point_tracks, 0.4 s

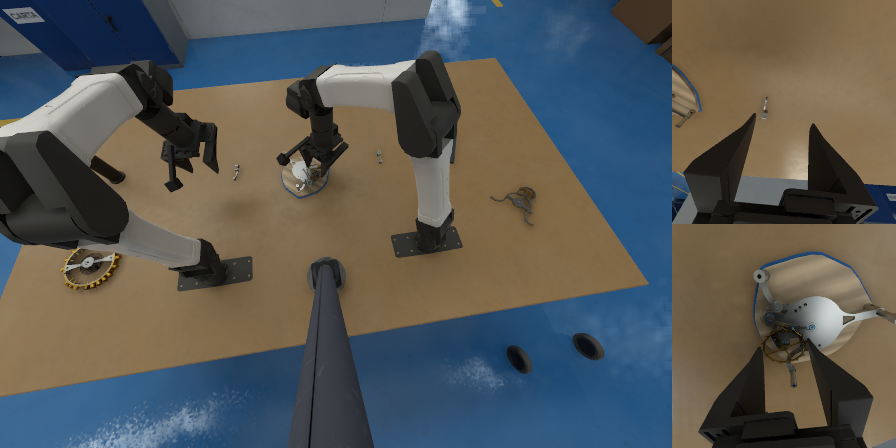R -64 -167 688, 0 39 92, -77 -59 25, 58. L -365 -149 616, 2 18 98, -100 -3 2, 70. Camera 621, 0 -39 -92
0: (310.2, 140.1, 0.578)
1: (323.7, 175.4, 0.679)
2: (305.0, 161.9, 0.698)
10: (169.5, 146.3, 0.498)
11: (186.0, 168.5, 0.617)
12: (218.2, 169.3, 0.615)

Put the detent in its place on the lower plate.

0: (310.5, 140.9, 0.579)
1: (323.5, 175.6, 0.681)
2: (305.5, 162.7, 0.699)
10: (169.6, 146.4, 0.498)
11: (186.1, 168.6, 0.617)
12: (218.3, 169.4, 0.615)
